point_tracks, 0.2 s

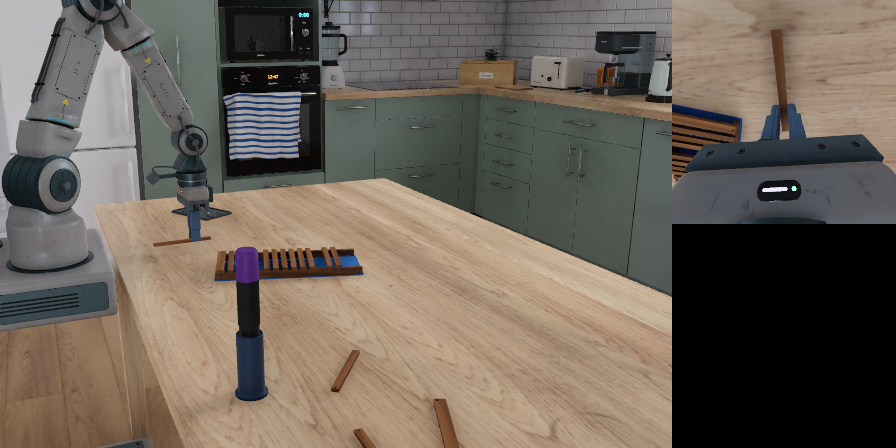R -331 25 1671, 0 96 26, -44 -24 87, 11. Base. Camera 513, 0 -96 -27
0: (190.8, 183.6, 1.639)
1: (195.5, 235.5, 1.657)
2: (191.9, 232.2, 1.684)
base: (0.000, 0.000, 0.000)

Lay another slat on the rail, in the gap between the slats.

0: (196.0, 177.1, 1.621)
1: (199.4, 229.6, 1.640)
2: (198.2, 226.4, 1.667)
